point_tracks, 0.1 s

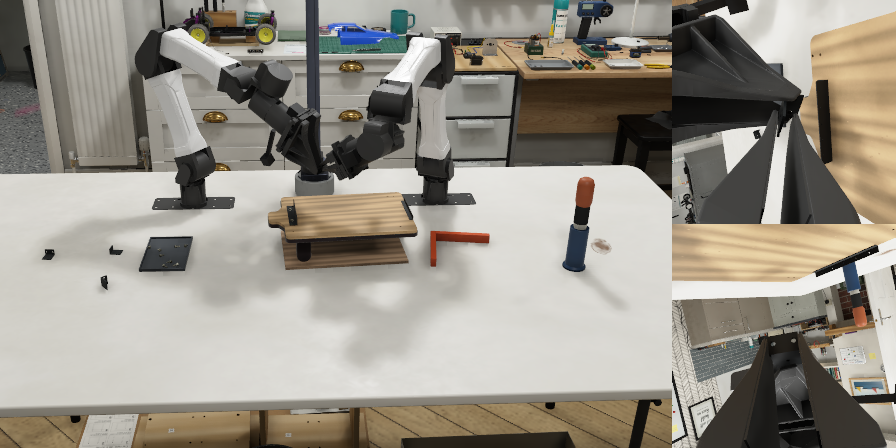R -44 -122 1733, 76 64 -16, 51 -42 75, 20. L -21 -126 1717, -81 35 47, 47 87 17, 10. Camera 835, 0 -90 -44
0: (273.5, 132.4, 1.752)
1: (309.8, 170.1, 1.719)
2: (319.6, 163.3, 1.748)
10: (372.0, 142.0, 1.661)
11: (328.5, 170.2, 1.720)
12: (321.9, 157.8, 1.715)

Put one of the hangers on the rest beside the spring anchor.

0: (273.6, 132.3, 1.752)
1: (310.1, 169.9, 1.719)
2: (319.3, 163.5, 1.747)
10: (371.7, 142.0, 1.661)
11: (327.3, 168.5, 1.719)
12: (322.4, 159.4, 1.715)
